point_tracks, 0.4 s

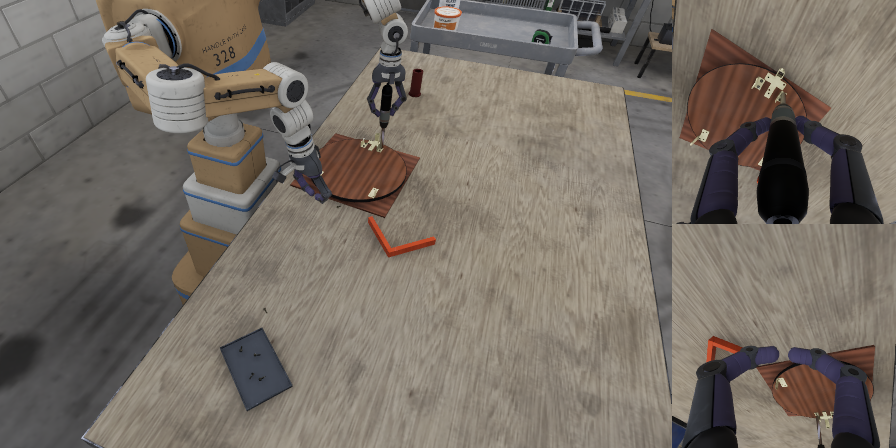R -50 -65 1047, 17 66 73, -67 -47 58, 9, tips 0 -13 130, 0 12 130. L 146 -332 1269, -1 72 69, 99 -10 11, 24, tips 0 20 146, 0 -21 146. Base. Camera 824, 1 -70 -71
0: (303.4, 158.5, 0.959)
1: (318.3, 199.1, 1.039)
2: (310.7, 193.9, 1.055)
3: (0.000, -0.013, 0.130)
4: (0.000, 0.012, 0.130)
10: (388.0, 71.4, 1.186)
11: (391.5, 110.1, 1.272)
12: (377.1, 111.1, 1.267)
13: (0.000, 0.020, 0.146)
14: (0.000, -0.021, 0.146)
base: (0.000, 0.000, 0.000)

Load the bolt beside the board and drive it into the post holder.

0: (303.2, 158.3, 0.959)
1: (318.1, 198.9, 1.038)
2: (310.4, 193.7, 1.055)
4: (0.000, 0.013, 0.131)
10: (387.9, 64.0, 1.157)
11: (389.1, 104.3, 1.242)
12: (379.3, 105.0, 1.238)
13: (0.000, -0.005, 0.134)
14: (0.000, 0.014, 0.128)
